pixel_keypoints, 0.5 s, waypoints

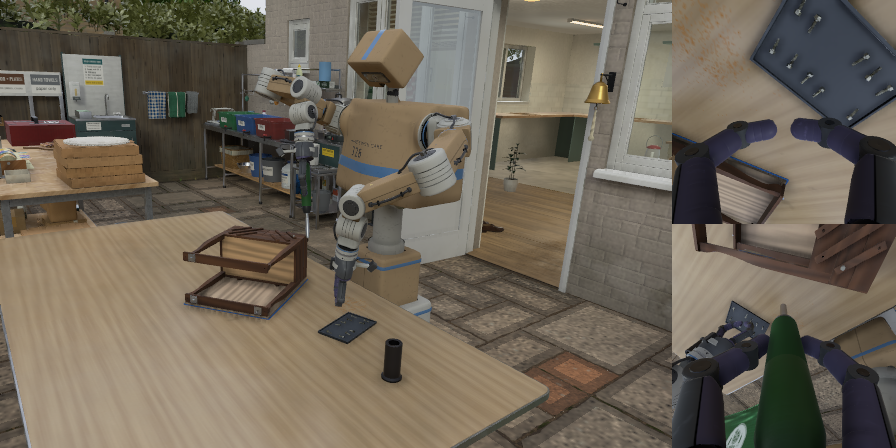R -90 -96 1525, 3 100 1, 14 -1 99, 23, tips 0 -19 145, 0 20 146. L 2 211 1400, -16 87 46, 6 48 -88, 10, tips 0 14 130, 0 -13 131. Base. Camera 654, 4 -96 -28

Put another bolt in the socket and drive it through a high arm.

R459383484457444510460441499t500527487i500459476 L504567501497631487504623490t500500500i500500500 B500500499
